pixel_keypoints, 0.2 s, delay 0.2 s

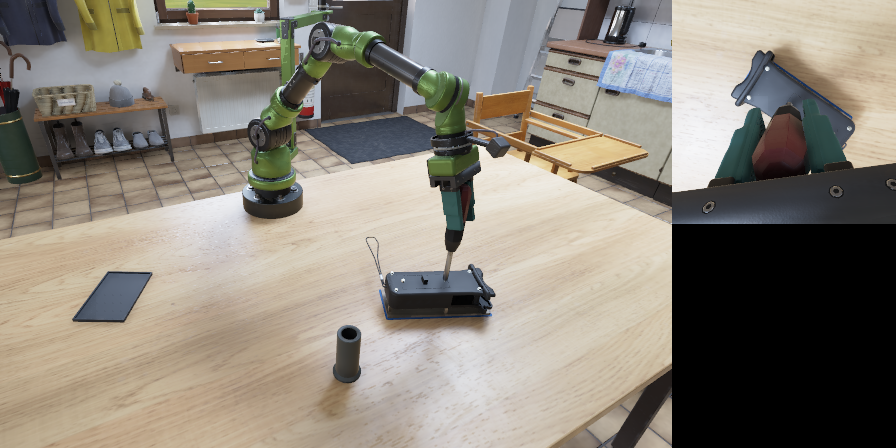R 224 -10 761, 20 92 33, -66 37 -65, 34. Camera 584, 3 -86 -52

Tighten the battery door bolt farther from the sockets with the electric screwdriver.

R614396504625490490619497519
